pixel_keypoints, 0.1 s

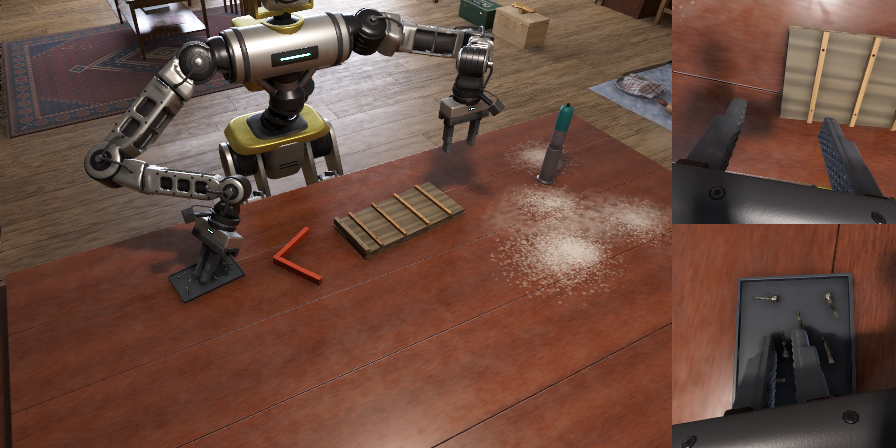R -300 112 1197, -39 90 21, -73 -44 52, 15. L 301 -196 1302, 1 76 65, -90 28 -32, 60. Base. Camera 880, -1 -76 -65

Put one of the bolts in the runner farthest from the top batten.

R384504502372582501361568504 L628312499607385500634373500 B500500500
